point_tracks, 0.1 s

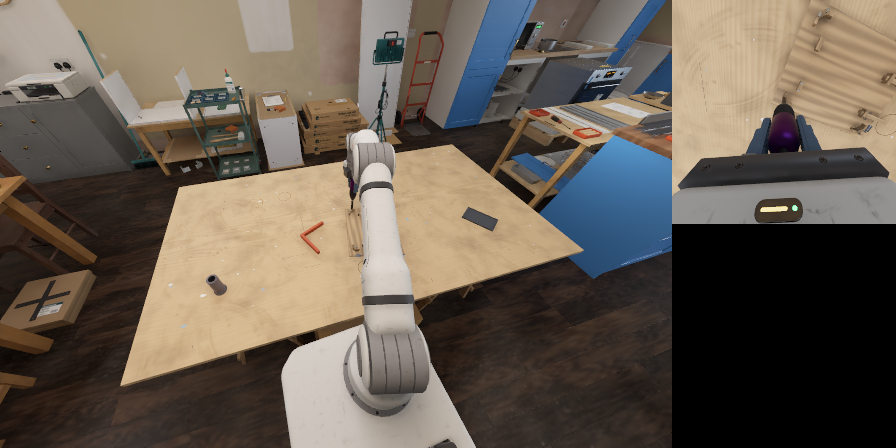R 80 -169 1035, 1 66 75, 49 65 -58, 35. Base. Head -19 48. Camera 824, 0 -67 -74
0: (353.5, 164.2, 0.945)
1: (349.1, 183.2, 1.051)
2: (355.5, 189.8, 1.019)
base: (0.000, 0.000, 0.000)
head: (-0.324, 0.836)

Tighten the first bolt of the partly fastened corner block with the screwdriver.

0: (353.4, 164.8, 0.948)
1: (351.0, 185.8, 1.044)
2: (353.3, 188.2, 1.032)
base: (0.000, 0.000, 0.001)
head: (-0.321, 0.836)
